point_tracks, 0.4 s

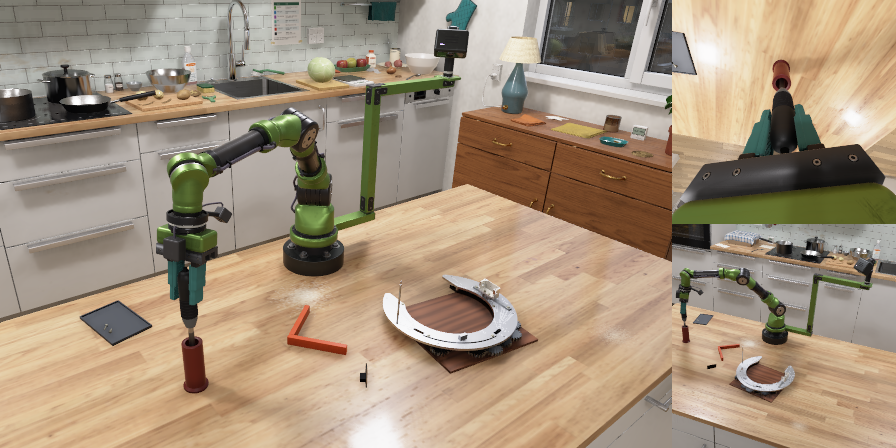R -268 125 987, -9 96 28, 93 18 -33, 31. Camera 747, 3 -91 -42
0: (186.3, 229.0, 0.953)
1: (173.8, 289.7, 0.995)
2: (197.5, 296.0, 0.979)

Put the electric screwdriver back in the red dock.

0: (187.9, 245.6, 0.968)
1: (182.5, 306.7, 1.005)
2: (191.7, 309.2, 0.999)
